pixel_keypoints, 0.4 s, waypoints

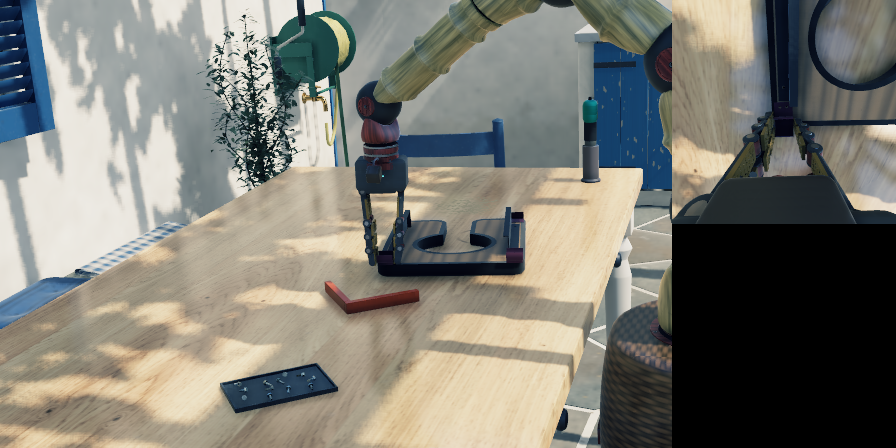R 92 52 1847, 6 96 26, 98 -1 -18, 31. Base. Camera 591, -8 -96 -26

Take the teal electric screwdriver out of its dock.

R545445500533538500564538500
